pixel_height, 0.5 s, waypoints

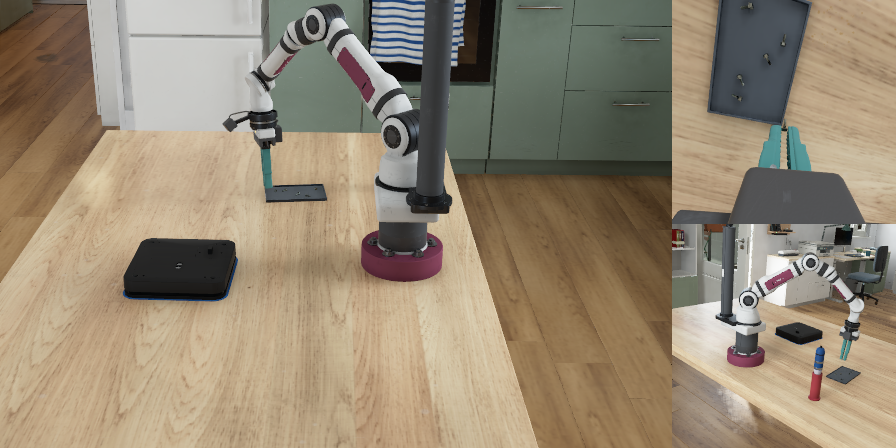R -154 841 2126, 6 100 -7, 25 -9 -97, 6. Camera 893, 0 41 91, 100 -1 0

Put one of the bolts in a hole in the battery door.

R245194073448452518494
